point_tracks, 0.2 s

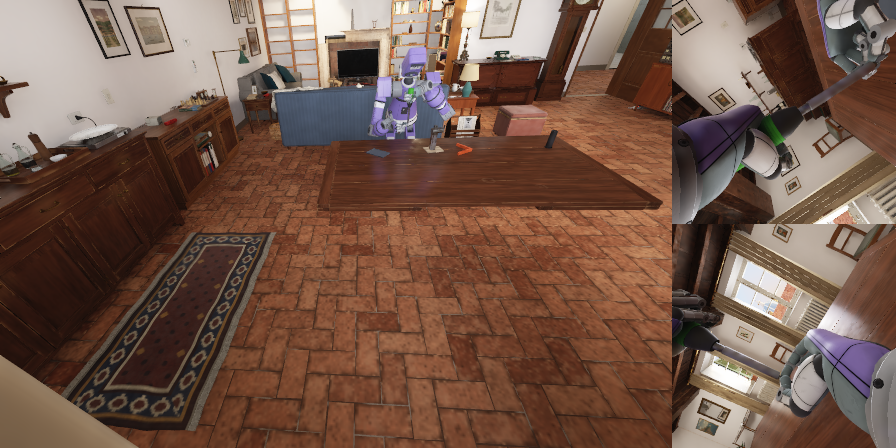R 492 -673 1895, 86 11 -49, -46 58 -68, 0, tips 17 41 106, 19 52 108, 7 44 64, -11 42 57. L 465 -766 1754, -17 69 -71, 97 0 -24, 0, tips 14 -39 123, 18 -47 124, 7 -40 76, -10 -39 73. Base. Camera 1571, -5 -80 -59
0: (390.7, 124.7, 1.955)
1: (408.1, 123.1, 1.902)
2: (407.3, 124.1, 1.888)
3: (0.017, 0.041, 0.106)
4: (0.019, 0.052, 0.108)
5: (0.007, 0.044, 0.064)
6: (-0.011, 0.042, 0.057)
10: (408.9, 93.7, 1.839)
11: (410.8, 100.5, 1.752)
12: (407.5, 100.8, 1.757)
13: (0.014, -0.039, 0.123)
14: (0.018, -0.047, 0.124)
15: (0.007, -0.040, 0.076)
16: (-0.010, -0.039, 0.073)
base: (0.000, 0.000, 0.000)

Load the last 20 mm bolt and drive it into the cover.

0: (390.7, 124.4, 1.954)
1: (408.2, 122.8, 1.902)
2: (407.3, 123.8, 1.888)
3: (0.018, 0.045, 0.104)
4: (0.019, 0.050, 0.107)
10: (408.9, 93.6, 1.839)
11: (410.8, 100.4, 1.752)
12: (407.5, 100.8, 1.757)
13: (0.022, -0.064, 0.112)
14: (0.022, -0.023, 0.111)
15: (0.007, -0.041, 0.071)
16: (-0.010, -0.041, 0.066)
